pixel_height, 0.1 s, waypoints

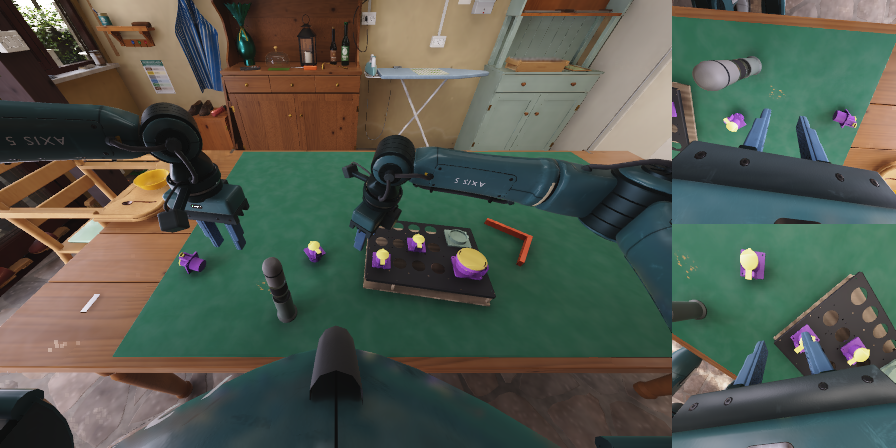R 69 378 349, -10 99 14, 59 -5 80, 48. L -208 325 289, 1 100 1, -99 1 16, 37. Base. Head 0 44. Camera 533, 0 70 72, 100 0 0

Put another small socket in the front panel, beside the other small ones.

R335235131503523507500 L181239229498500500500 B500500500 E500497
